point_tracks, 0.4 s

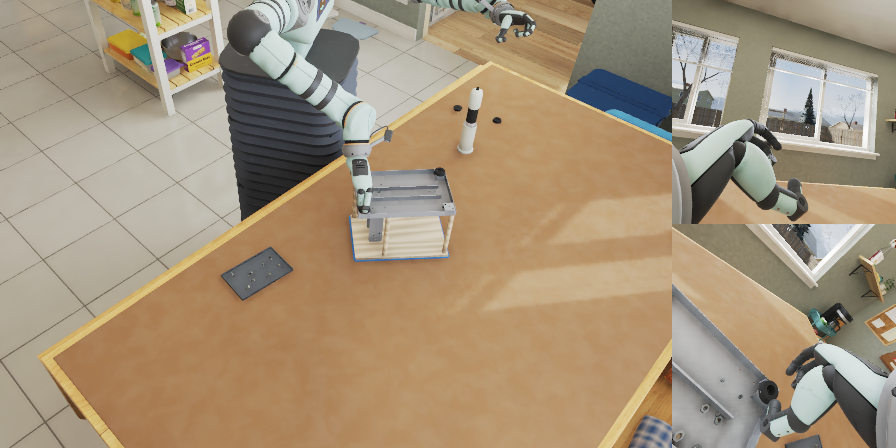R 62 -43 1369, 0 73 68, 6 68 -73, 24, tips 14 14 90, 13 64 91, 5 36 62. L 467 -483 1559, -24 89 -38, -80 4 60, 28, tips 13 -11 91, 13 -67 91, 5 -37 62. Base. Camera 1892, 1 -69 -72
0: (363.6, 162.6, 1.288)
1: (361.1, 198.1, 1.386)
2: (362.9, 210.8, 1.353)
3: (0.014, 0.014, 0.090)
4: (0.013, 0.064, 0.091)
5: (0.005, 0.036, 0.062)
10: (518.9, 3.9, 1.605)
11: (504.5, 40.6, 1.574)
12: (522.5, 36.4, 1.545)
13: (0.013, -0.011, 0.091)
14: (0.013, -0.067, 0.091)
15: (0.005, -0.037, 0.062)
base: (0.000, 0.000, 0.000)

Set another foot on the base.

0: (361.3, 150.6, 1.258)
1: (358.3, 185.8, 1.360)
2: (360.0, 199.1, 1.329)
10: (518.9, 4.0, 1.605)
11: (504.5, 40.6, 1.574)
12: (522.4, 36.4, 1.545)
